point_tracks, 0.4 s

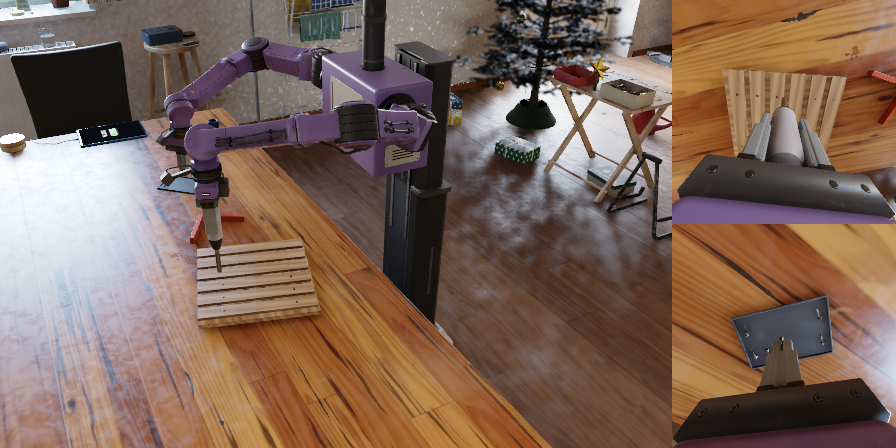R -482 -169 2088, -2 88 47, -95 -17 27, 2. L -289 -1 1534, 0 84 54, -7 -54 84, 37. Base. Camera 987, 0 -86 -52
0: (180.6, 134.6, 2.031)
1: (186.9, 170.7, 2.085)
2: (180.8, 169.7, 2.091)
10: (206.2, 177.5, 1.469)
11: (212.7, 216.1, 1.558)
12: (210.5, 229.1, 1.510)
base: (0.000, 0.000, 0.000)

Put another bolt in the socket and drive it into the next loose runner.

0: (197.2, 142.8, 1.981)
1: (195.4, 182.1, 2.006)
2: (189.9, 180.7, 2.012)
10: (189.4, 153.4, 1.521)
11: (204.8, 187.2, 1.618)
12: (196.7, 199.3, 1.585)
